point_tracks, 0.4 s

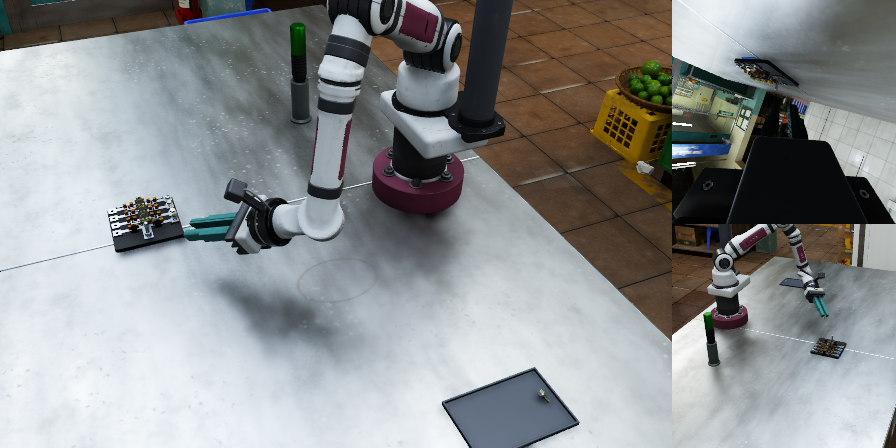R -220 9 1015, -82 7 57, -31 78 -54, 11. Camera 728, 0 -77 -63
0: (252.1, 223.4, 0.947)
1: (198.8, 220.9, 1.023)
2: (190.4, 236.4, 1.006)

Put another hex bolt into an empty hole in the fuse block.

0: (209.1, 207.1, 0.998)
1: (155.7, 209.6, 1.065)
2: (150.1, 218.5, 1.052)
